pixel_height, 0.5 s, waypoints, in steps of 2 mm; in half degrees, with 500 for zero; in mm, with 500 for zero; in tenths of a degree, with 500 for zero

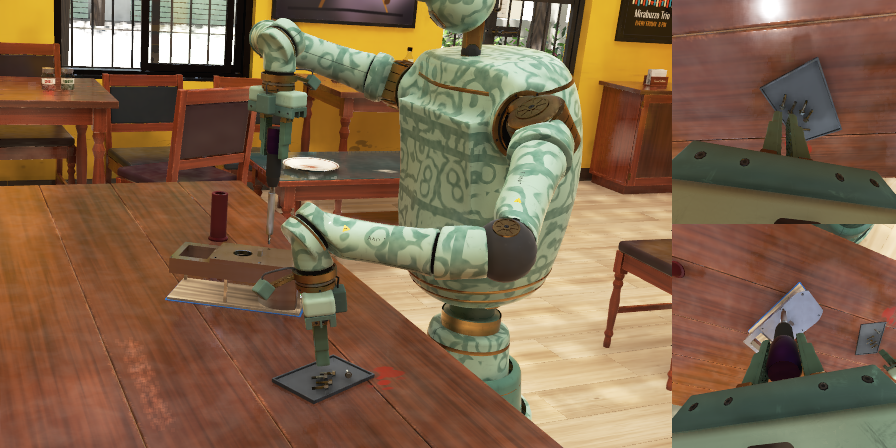R -92 363 1685, 0 100 -1, 81 0 -59, 35. L 27 600 1273, 16 99 3, -11 -2 99, 8. Base. Camera 1423, 2 29 96, 100 -8 0

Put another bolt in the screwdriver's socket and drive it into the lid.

R274150529500500500490 L321356411498502500501
